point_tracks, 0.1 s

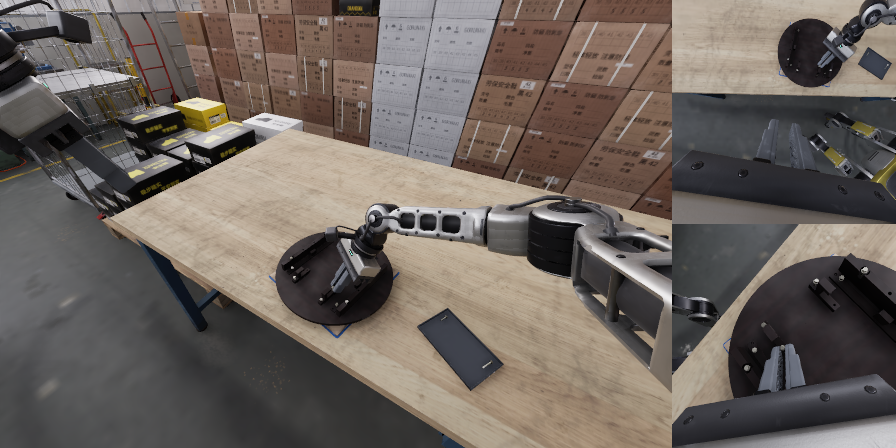R 4 148 638, -46 76 45, -33 -62 71, 6. L -279 -59 338, 22 56 79, 73 44 -52, 17. Base. Head -13 40. Camera 567, 0 -77 -64
0: (361.6, 248.4, 0.584)
1: (338.4, 288.5, 0.629)
2: (334.8, 280.0, 0.648)
10: (2.0, 84.2, 0.242)
11: (121.5, 181.6, 0.328)
12: (112.7, 171.6, 0.347)
base: (0.000, 0.000, 0.000)
head: (-0.225, 0.698)

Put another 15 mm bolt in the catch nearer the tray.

0: (361.6, 248.4, 0.584)
1: (339.4, 290.9, 0.624)
2: (333.9, 277.8, 0.653)
10: (2.1, 84.0, 0.243)
11: (121.5, 181.3, 0.328)
12: (112.8, 171.4, 0.347)
